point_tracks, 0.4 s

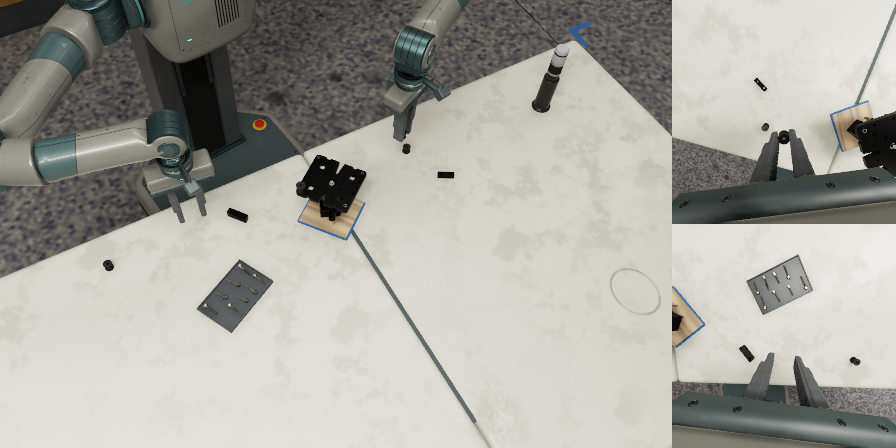R -306 -25 1468, -1 53 85, -93 31 -20, 36. L 152 -211 1581, -1 52 85, -59 68 -42, 19. Base. Camera 2128, 1 -53 -85
0: (180.2, 178.3, 1.366)
1: (203.2, 207.4, 1.473)
2: (177.7, 215.5, 1.462)
10: (406.5, 94.8, 1.479)
11: (396.7, 135.9, 1.573)
12: (406.0, 125.3, 1.589)
base: (0.000, 0.000, 0.000)

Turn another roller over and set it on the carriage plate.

0: (128.1, 197.4, 1.370)
1: (154.7, 225.3, 1.477)
2: (128.6, 232.8, 1.466)
10: (376.3, 111.2, 1.410)
11: (369.2, 151.3, 1.506)
12: (376.7, 143.4, 1.518)
